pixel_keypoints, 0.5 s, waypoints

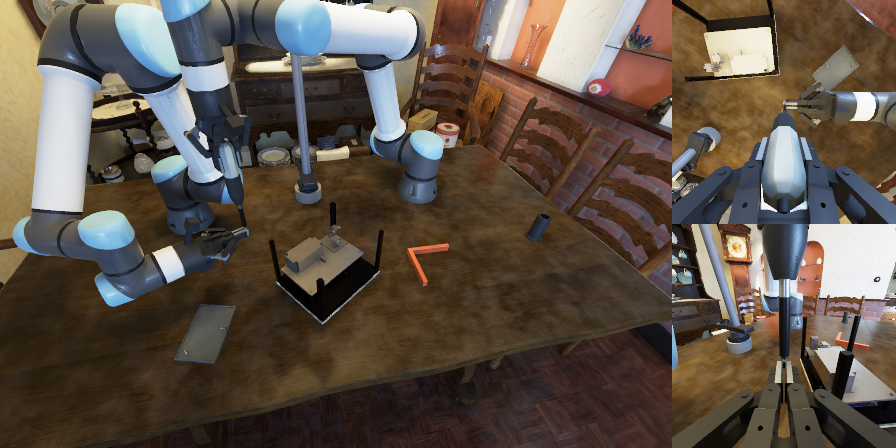R -251 27 773, 75 -38 55, 66 49 -56, 2. L -232 -140 645, 0 75 66, -74 44 -50, 32. Camera 1446, 0 -76 -66

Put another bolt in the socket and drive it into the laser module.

R355545500401512497403517503 L377321507383410510401400503
